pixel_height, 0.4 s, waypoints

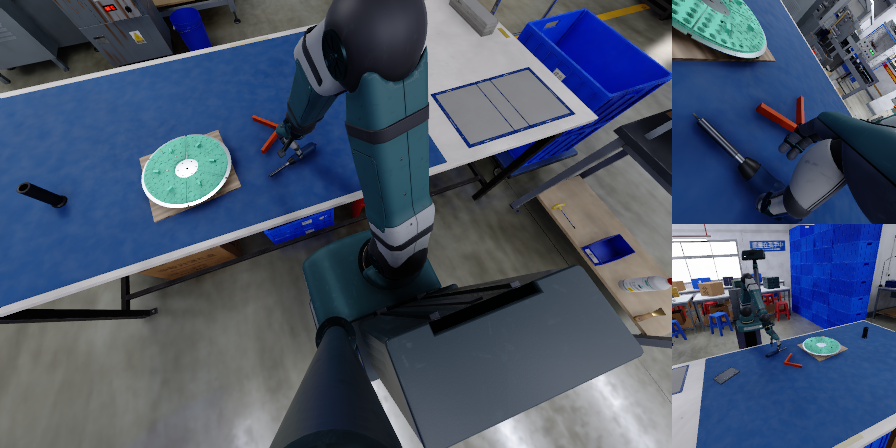R -149 629 523, 11 99 4, -66 4 75, 57, tips 15 11 124, 21 83 125, 4 83 125. Base. Camera 697, 0 93 36, 100 0 0

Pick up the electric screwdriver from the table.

R293147067501507505501t500500500i500500500m500500500 B500500500
